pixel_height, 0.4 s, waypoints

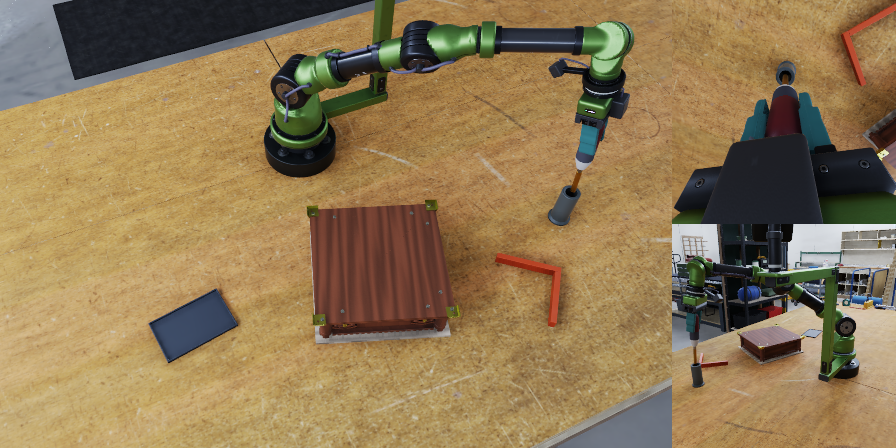R 497 853 808, 18 98 -10, -57 2 -82, 33. Camera 1097, 1 81 58, 100 -1 0

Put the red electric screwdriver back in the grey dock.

R588154206502500505490
